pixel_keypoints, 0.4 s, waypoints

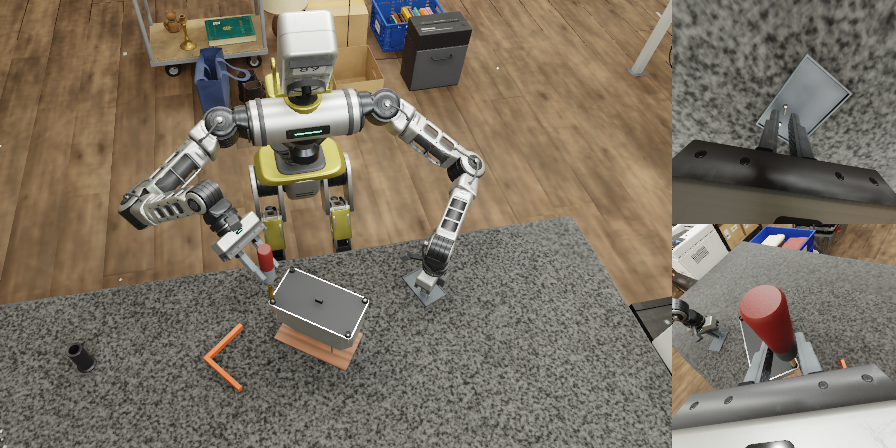R -154 101 1143, 61 76 21, -61 63 -49, 32. L 261 191 1489, -3 61 80, 57 -65 51, 14. Base. Camera 1316, 3 -61 -79

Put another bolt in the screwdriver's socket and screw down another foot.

R395504498433560492427570506 L595566506590594504586604507 B500500500
